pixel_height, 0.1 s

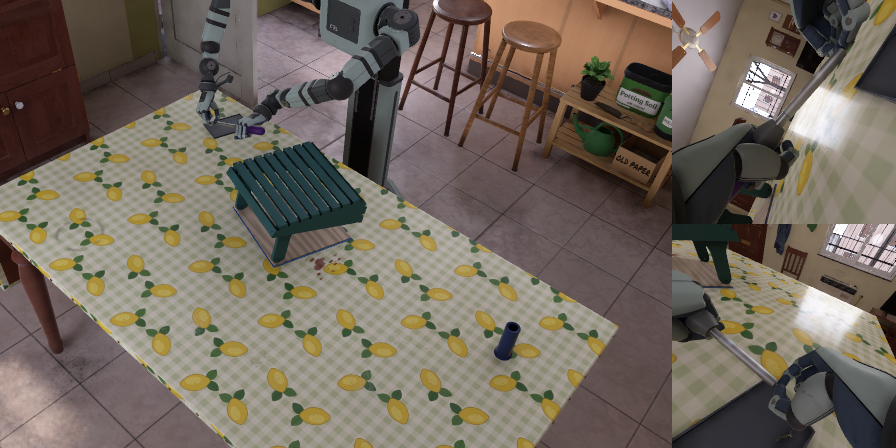R -332 1411 1982, 44 87 -21, -57 8 -82, 0, tips 15 34 90, 16 45 91, 6 38 53, -8 36 47. L -231 1410 1877, -22 81 -54, 66 53 53, 0, tips 30 -53 87, 17 -30 59, 5 -29 58, -8 -27 54. Base. Camera 1449, 5 69 73, 100 -7 0

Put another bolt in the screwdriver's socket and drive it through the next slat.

R215123038502500499500t503514492i503485487m500501501r500500500 L240141041500500500500t499499499i502492489m500491491r499491489 B500500500
